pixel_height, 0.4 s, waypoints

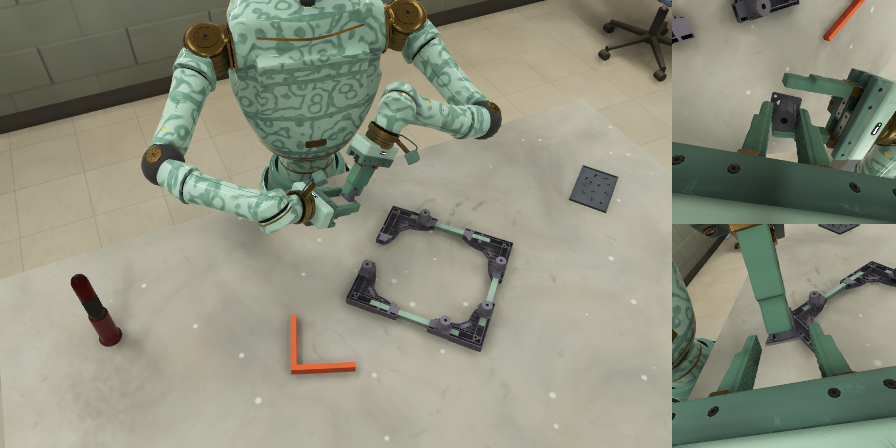R 22 918 878, 70 44 57, 63 0 -77, 52. L 38 898 891, -44 81 -38, -63 -58 -52, 25. Base. Camera 1086, 0 75 66, 100 0 0

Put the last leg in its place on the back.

R334201180500500501500 L361181204505494501475 B500500500
